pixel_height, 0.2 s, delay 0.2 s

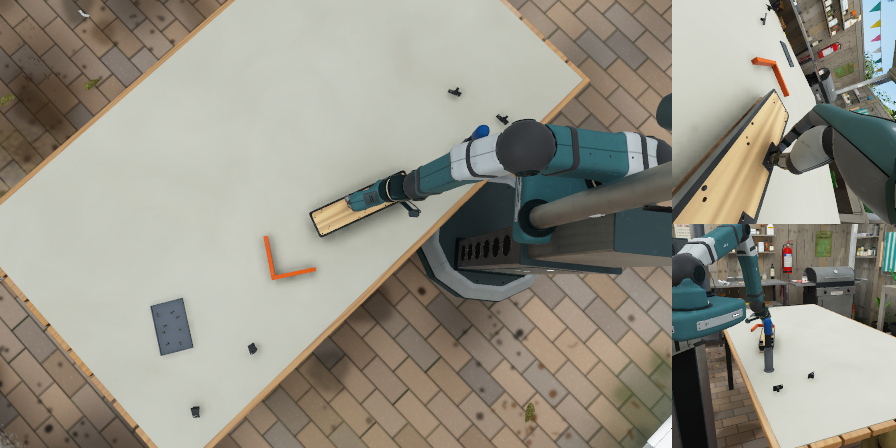R 60 1322 223, -26 93 28, -91 -13 -40, 0, tips 15 38 124, 16 57 125, 6 44 66. Base. Camera 1386, 1 99 11, 100 -1 0

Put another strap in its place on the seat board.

R353197059t502506499i501494498m500500500 B500500500
